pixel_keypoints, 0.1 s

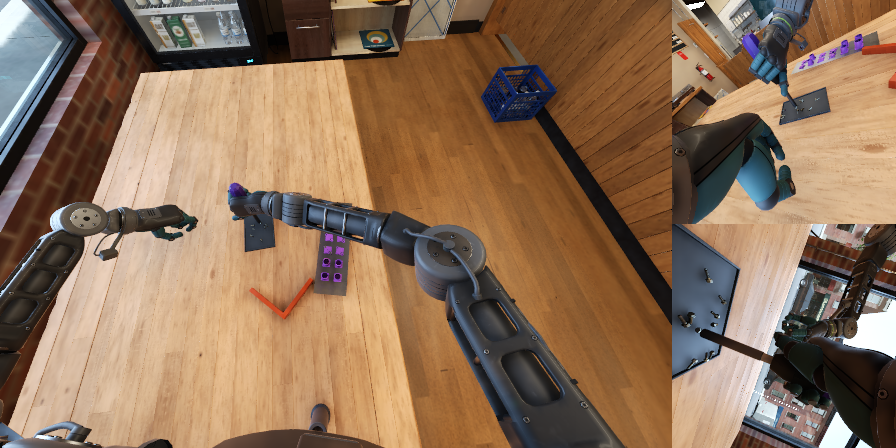R -284 -96 671, -52 -61 60, -84 49 -24, 0, tips 65 96 79, 21 29 73, 5 27 64, -11 31 65. L -444 25 680, 0 41 91, -79 56 -25, 3, tips 18 -34 107, 18 -60 108, 6 -43 74, -10 -40 66. Base. Head 7 66. Camera 701, 0 -41 -91

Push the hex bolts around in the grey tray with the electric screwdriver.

R418478508408441508402446508t500500500i500501495m500503496r500502495 L322484500346516498355507502t500500500i500501500m500500500r500500500 B500500500
